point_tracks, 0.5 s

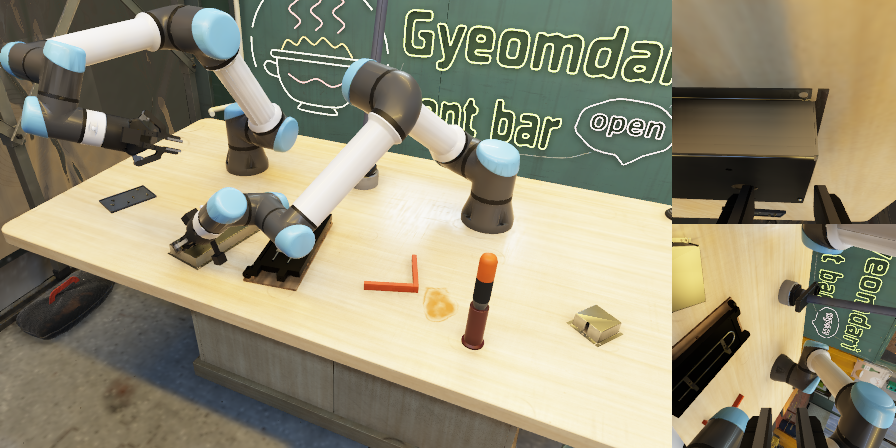R -388 -187 1199, 80 11 59, 20 -98 -9, 16. L -385 51 1326, -54 33 77, -62 46 -64, 39. Camera 811, 0 -84 -54
0: (115.6, 132.3, 1.128)
1: (168.2, 150.8, 1.201)
2: (170.8, 135.6, 1.197)
10: (202.6, 227.4, 1.233)
11: (177.4, 248.1, 1.307)
12: (195.7, 237.1, 1.345)

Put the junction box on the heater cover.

0: (115.6, 132.3, 1.128)
1: (168.2, 150.8, 1.200)
2: (170.8, 135.6, 1.197)
10: (196.9, 218.4, 1.231)
11: (176.1, 245.3, 1.304)
12: (194.4, 234.4, 1.342)
